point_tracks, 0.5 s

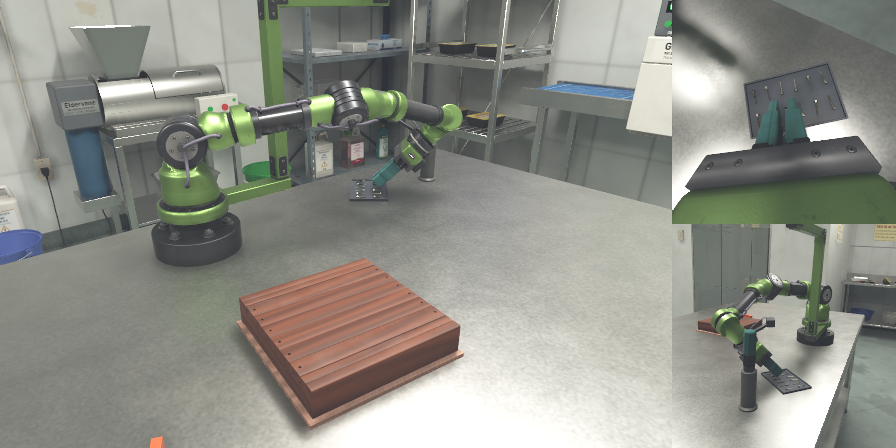R 109 -113 1208, -69 62 38, 12 -41 90, 11. Camera 432, -2 -91 -41
0: (414.0, 146.1, 1.163)
1: (377.9, 180.4, 1.194)
2: (378.5, 176.3, 1.222)

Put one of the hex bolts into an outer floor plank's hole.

0: (406.4, 147.3, 1.166)
1: (370.6, 181.4, 1.197)
2: (371.3, 177.3, 1.225)
